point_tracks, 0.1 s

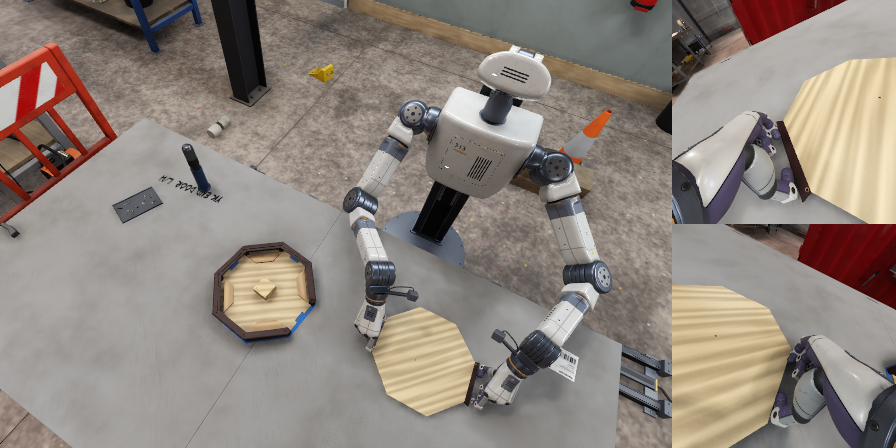R 128 342 1037, 21 63 75, -46 73 -49, 29, tips 13 16 107, 16 77 107, 6 44 74, -10 40 66, -21 39 60. L 396 462 975, -31 40 86, 45 -74 50, 29, tips 13 -17 107, 16 -78 107, 6 -44 74, -10 -40 66, -21 -39 60. Base. Camera 1048, 5 -54 -84
0: (372.0, 318.4, 0.947)
1: (380.2, 327.9, 1.049)
2: (373.7, 342.4, 1.025)
3: (0.013, 0.016, 0.107)
4: (0.016, 0.077, 0.107)
5: (0.006, 0.044, 0.074)
6: (-0.010, 0.040, 0.066)
7: (-0.021, 0.039, 0.060)
10: (504.0, 384.8, 0.871)
11: (475.3, 376.0, 0.987)
12: (471.0, 392.8, 0.963)
13: (0.013, -0.017, 0.107)
14: (0.016, -0.078, 0.107)
15: (0.006, -0.044, 0.074)
16: (-0.010, -0.040, 0.066)
17: (-0.021, -0.039, 0.060)
base: (0.000, 0.000, 0.000)

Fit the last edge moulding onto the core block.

0: (374.9, 320.1, 0.948)
1: (382.9, 329.3, 1.050)
2: (376.4, 344.2, 1.025)
3: (0.018, 0.015, 0.107)
7: (-0.021, 0.040, 0.060)
10: (500.7, 383.5, 0.875)
11: (471.7, 377.3, 0.987)
12: (468.6, 388.8, 0.970)
13: (0.016, -0.020, 0.106)
14: (0.017, -0.073, 0.106)
15: (0.006, -0.044, 0.072)
16: (-0.010, -0.041, 0.064)
17: (-0.021, -0.039, 0.058)
